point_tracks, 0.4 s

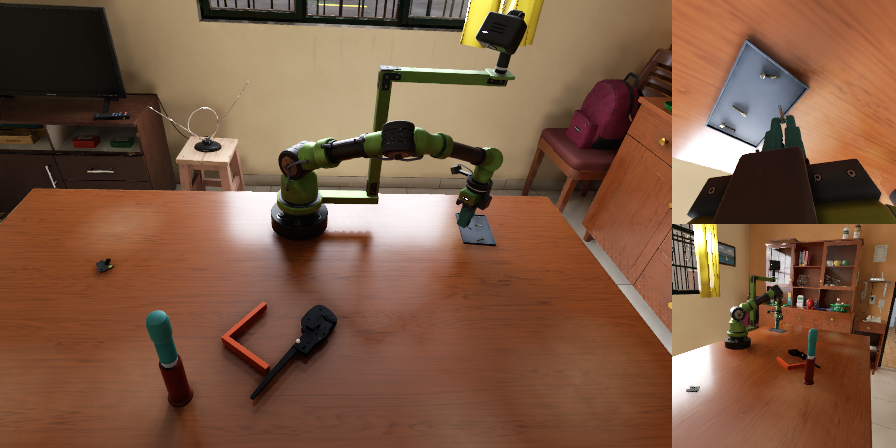R 383 -8 1283, -11 75 65, -73 39 -57, 8. Camera 797, 5 -79 -61
0: (475.8, 188.1, 1.205)
1: (465.6, 218.6, 1.291)
2: (460.3, 222.2, 1.275)

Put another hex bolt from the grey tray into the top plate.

0: (463.4, 200.6, 1.149)
1: (442.1, 227.5, 1.238)
2: (440.1, 231.2, 1.224)
